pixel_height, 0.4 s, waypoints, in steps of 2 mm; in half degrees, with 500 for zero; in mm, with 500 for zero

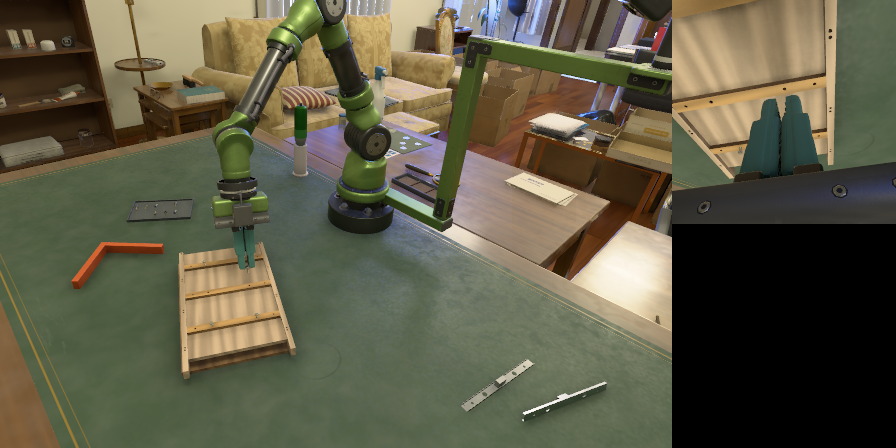R -142 485 633, 9 96 -28, 95 0 31, 6. Camera 1331, 3 53 85, 100 -5 0

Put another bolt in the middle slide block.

R246266414500500500494
